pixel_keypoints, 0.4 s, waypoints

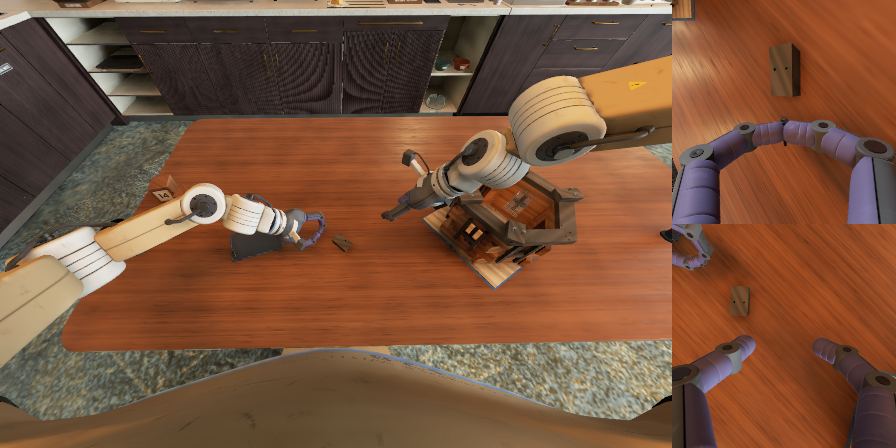R 140 -41 534, -35 21 91, 71 -58 40, 48, tips 0 -33 146, 0 32 146. L -42 26 635, 62 19 76, -53 82 22, 0, tips 0 7 129, 0 -6 130. Base. Head 0 55. Camera 598, 0 -57 -82

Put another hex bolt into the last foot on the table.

R594447500548486497567461503t500500500i500501500 L462504512496515496497505504t500498499i500504498 B500500500 E500500
